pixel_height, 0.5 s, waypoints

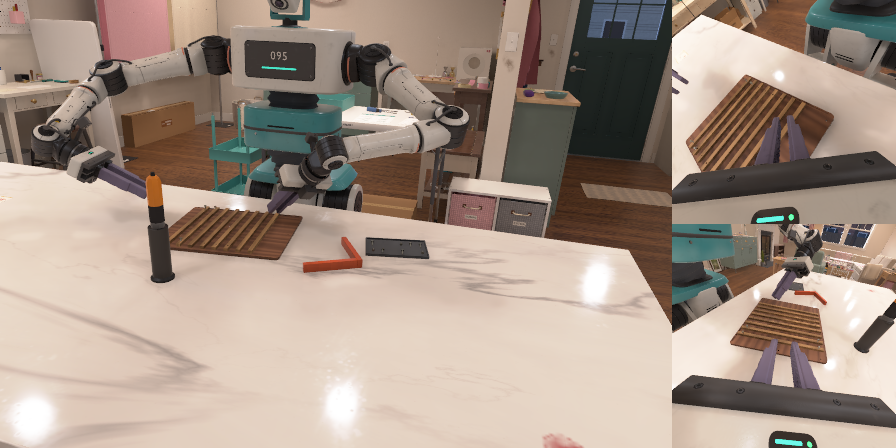R -459 398 1193, 90 44 -5, -6 0 -100, 25. L -139 440 1219, -54 69 48, 79 21 57, 13. Base. Camera 495, 1 37 93, 100 -4 0

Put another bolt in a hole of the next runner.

R144189097 L330218052454539475500
